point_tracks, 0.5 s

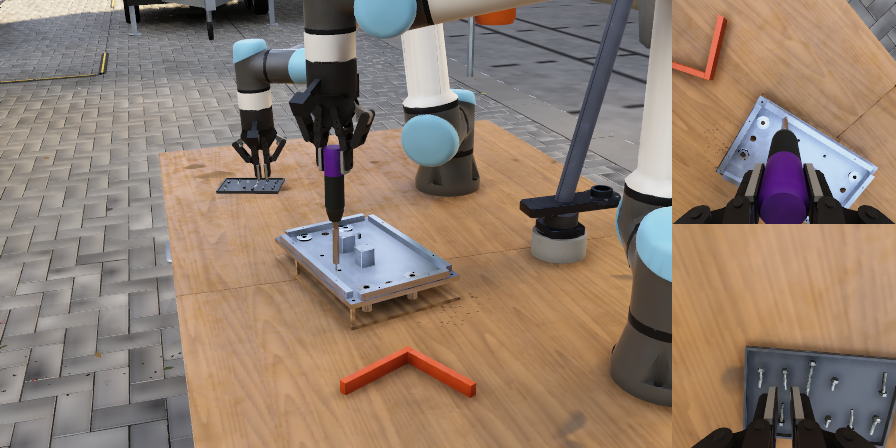R -173 -131 1871, 7 92 38, -100 5 6, 10. L -2 -104 1216, 3 93 38, -85 -17 49, 31. Camera 1393, -4 -93 -38
0: (256.0, 118.0, 1.826)
1: (267.8, 167.2, 1.871)
2: (255.1, 167.9, 1.872)
10: (330.7, 77.0, 1.171)
11: (319.3, 153.0, 1.229)
12: (347.8, 157.2, 1.204)

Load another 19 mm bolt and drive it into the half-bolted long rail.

0: (256.3, 122.5, 1.830)
1: (268.0, 171.4, 1.875)
2: (255.4, 172.1, 1.876)
10: (330.6, 82.5, 1.177)
11: (327.8, 159.1, 1.227)
12: (338.9, 160.8, 1.217)
